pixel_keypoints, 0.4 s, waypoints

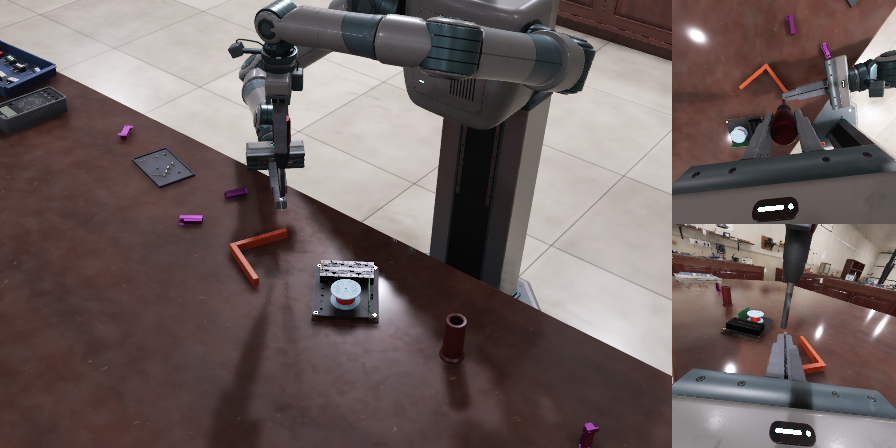R -119 -48 1944, 13 75 -65, -99 6 -12, 2. L -110 -168 1842, -1 80 59, 2 -59 80, 37. Base. Camera 1217, 2 -80 -60

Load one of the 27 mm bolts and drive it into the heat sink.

R441401497450460497443460497 L444296500446365498444383502 B500500500
